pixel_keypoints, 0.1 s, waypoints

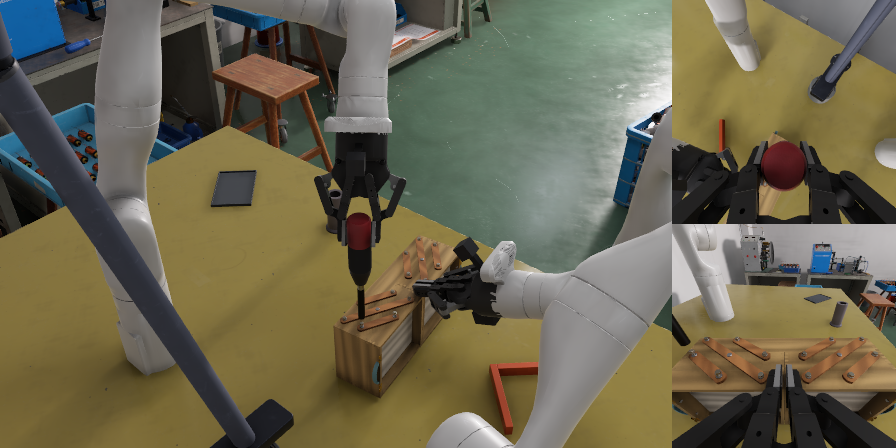R 156 109 1188, -75 0 66, 57 -51 64, 4. L 34 8 1026, -2 99 12, -99 -4 12, 35. Camera 945, -4 -80 -60

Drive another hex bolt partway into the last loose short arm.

R654603502587605500595590503 L523395507508516506536517508
